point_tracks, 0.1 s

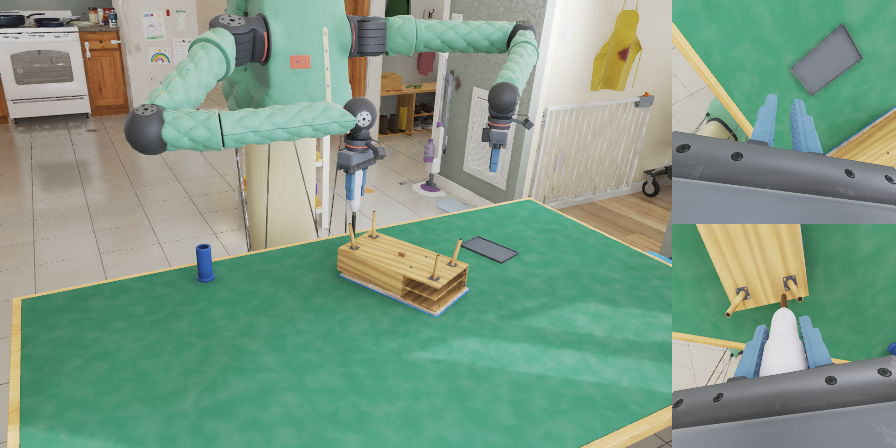R 51 -82 1475, -3 90 43, -62 32 -72, 35. L 475 -173 1692, -2 91 42, -21 40 -89, 17. Base. Camera 766, 2 -91 -42
0: (356.5, 148.1, 1.424)
1: (360.3, 189.2, 1.495)
2: (348.0, 194.9, 1.456)
10: (498.0, 126.5, 1.642)
11: (492.5, 167.4, 1.675)
12: (492.0, 163.6, 1.708)
base: (0.000, 0.000, 0.000)

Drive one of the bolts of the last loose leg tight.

0: (356.4, 148.6, 1.423)
1: (356.4, 191.4, 1.482)
2: (351.9, 193.5, 1.467)
10: (497.9, 126.5, 1.642)
11: (492.5, 167.4, 1.675)
12: (492.0, 163.6, 1.708)
